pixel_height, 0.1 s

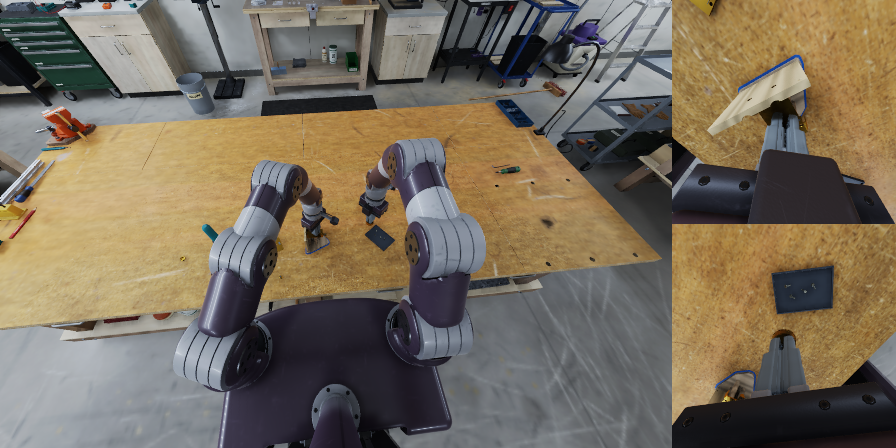R 136 732 495, 3 100 2, 74 0 -67, 3. L -84 798 477, -1 100 0, 58 1 82, 6. Base. Camera 888, 0 84 54, 100 0 0

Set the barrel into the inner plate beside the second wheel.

R370217156500500500497 L315230090500476500498 B500500500
